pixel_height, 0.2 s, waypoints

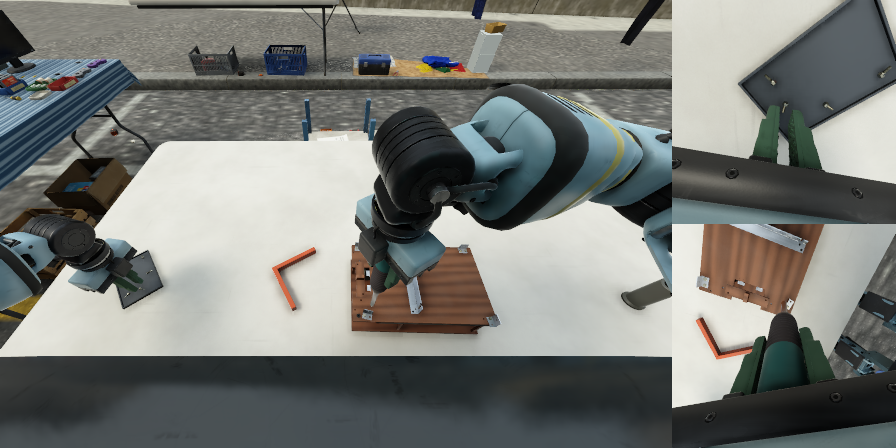R 75 341 178, 1 100 1, 51 0 -86, 33. L -514 573 259, 0 100 -1, 15 1 99, 11. Base. Camera 613, 0 78 62, 100 0 0

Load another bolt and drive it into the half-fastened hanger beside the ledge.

R383268273500500500467 L133283040 B500500500
